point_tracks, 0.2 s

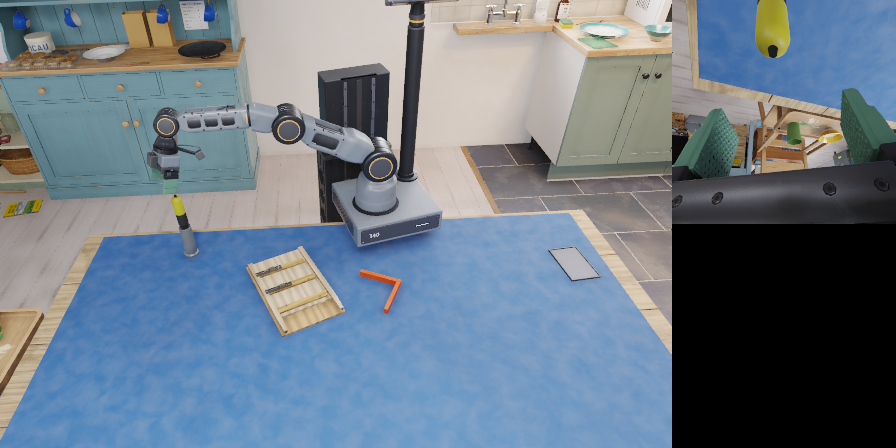R -518 -125 1477, -22 86 46, 58 49 -64, 90. Base. Camera 1085, -3 -79 -61
0: (165.0, 143.9, 1.422)
1: (156.0, 173.5, 1.512)
2: (169.2, 189.5, 1.442)
base: (0.000, 0.000, 0.000)

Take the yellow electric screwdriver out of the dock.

0: (165.3, 148.2, 1.432)
1: (156.5, 176.9, 1.524)
2: (168.2, 193.5, 1.451)
